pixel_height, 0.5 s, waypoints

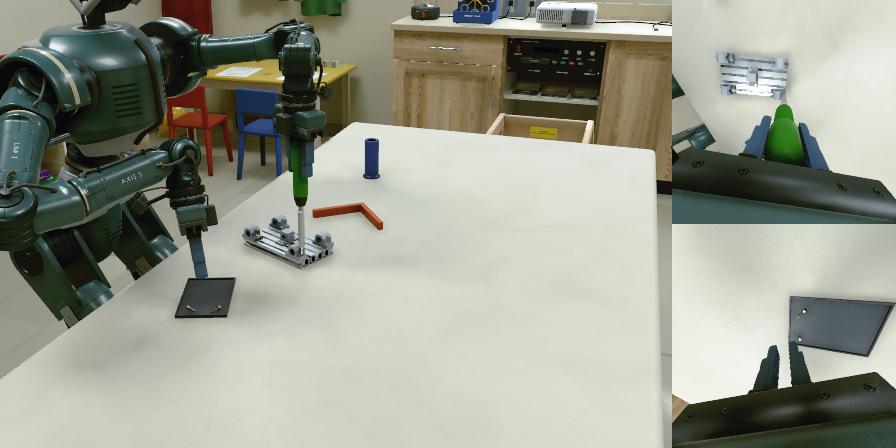R -250 592 1173, 15 95 -27, -24 30 92, 15. L -76 463 1360, -1 100 0, 62 1 -78, 36. Base. Camera 682, 0 39 92, 100 1 0

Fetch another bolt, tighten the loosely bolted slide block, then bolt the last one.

R193272084523565501500 L299167220500500500490
